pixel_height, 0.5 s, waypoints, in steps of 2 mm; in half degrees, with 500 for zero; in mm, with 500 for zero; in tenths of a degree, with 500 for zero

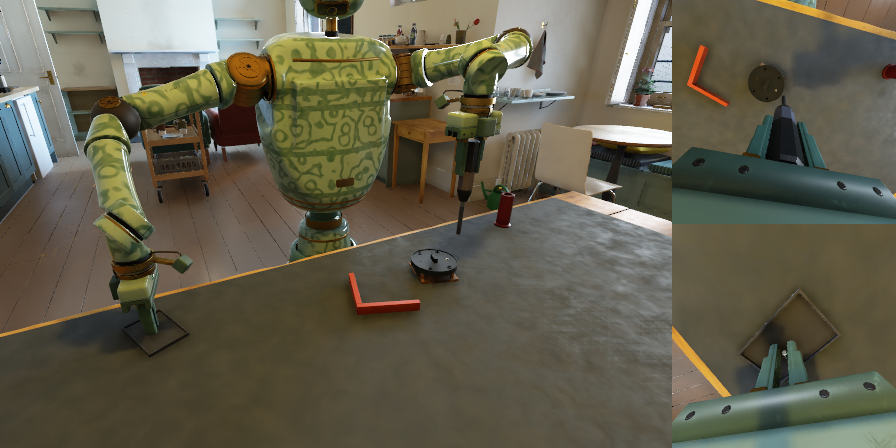R -361 477 585, 0 100 0, 29 0 -96, 11. L 287 236 809, 0 100 1, 90 0 44, 32. Base. Camera 1252, 0 41 91, 100 1 0

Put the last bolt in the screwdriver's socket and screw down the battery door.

R141325388 L466167509500500500468 B500500500
